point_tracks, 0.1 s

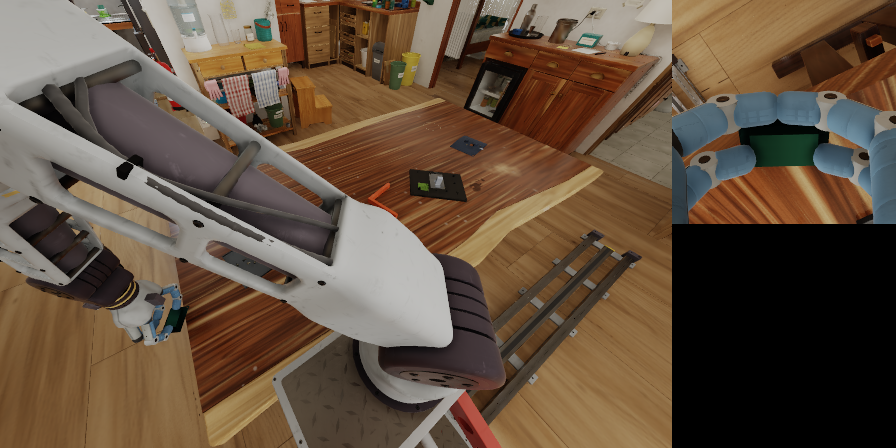R -420 237 557, 0 64 77, -10 -76 64, 0, tips 18 -9 130, 18 3 130, -18 26 130, -18 -26 130. Base. Head -34 50. Camera 1383, 0 -64 -77
0: (132.6, 300.2, 0.465)
1: (164.4, 322.7, 0.550)
2: (167.5, 314.4, 0.563)
3: (0.018, -0.009, 0.130)
4: (0.018, 0.003, 0.130)
5: (-0.018, 0.026, 0.130)
6: (-0.018, -0.026, 0.130)
base: (0.000, 0.000, 0.000)
head: (-0.595, 0.873)

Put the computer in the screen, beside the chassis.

0: (131.5, 299.3, 0.463)
1: (163.7, 322.0, 0.548)
2: (166.8, 313.7, 0.561)
3: (0.019, -0.005, 0.128)
4: (0.018, -0.003, 0.127)
5: (-0.018, 0.019, 0.128)
6: (-0.018, -0.019, 0.128)
